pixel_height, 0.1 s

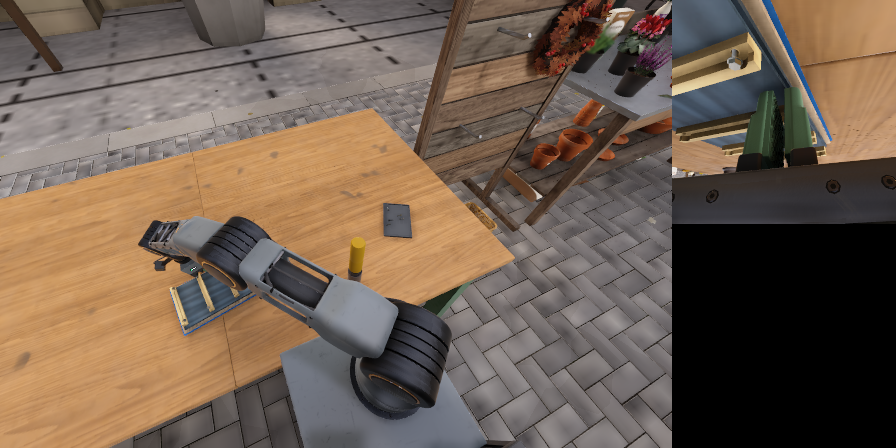R -370 737 405, 33 94 12, -39 2 92, 6. Base. Camera 774, 0 79 61, 100 0 0

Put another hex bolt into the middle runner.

R212264037501500500514
